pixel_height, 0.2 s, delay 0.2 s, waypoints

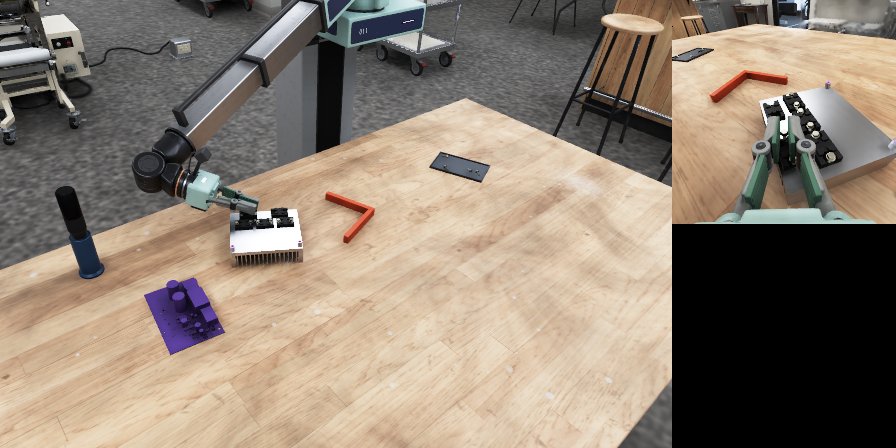R -162 655 909, 96 25 -14, -14 0 -99, 8. Base. Camera 723, 3 61 79, 100 -4 0

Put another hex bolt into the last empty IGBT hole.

R250206062501501501492 B500499500
